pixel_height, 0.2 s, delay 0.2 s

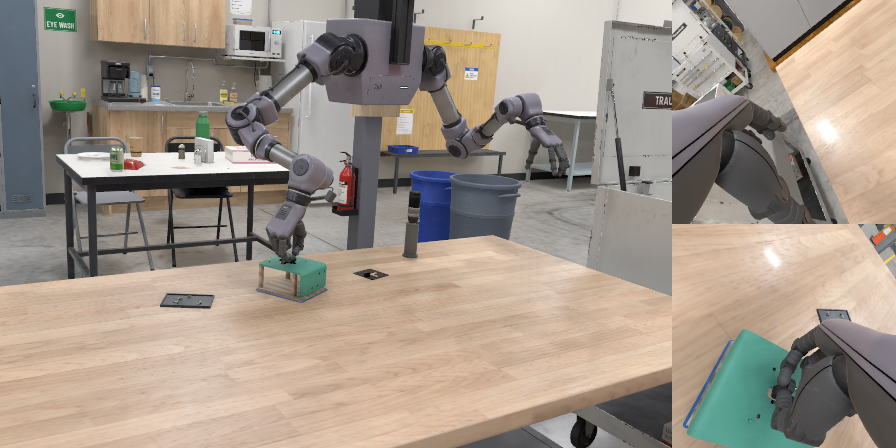R -83 475 1616, 14 96 24, -64 28 -72, 0, tips 15 36 108, 21 54 110, 5 44 68, -12 41 61, -27 38 55. L 678 289 2148, 0 100 0, -56 0 83, 96, tips 15 12 123, 26 -105 124, 5 -106 125, -16 -106 122, -40 -102 103. Base. Camera 560, 1 23 97, 100 -6 0

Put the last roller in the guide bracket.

R291259081491500505500t501503499i500497499m500500500r500500500l500500500 L541168271
